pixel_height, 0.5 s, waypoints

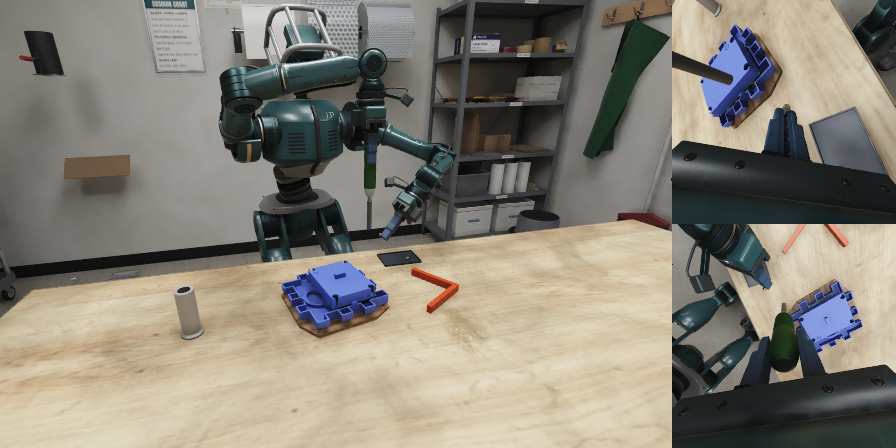R 81 142 837, 0 100 0, 13 0 -99, 30. L 131 368 879, -62 70 -35, 28 62 73, 3. Base. Camera 466, -1 35 94, 100 2 0

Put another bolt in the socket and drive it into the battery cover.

R369156324500500500470 L384234103544449556497 B500500500
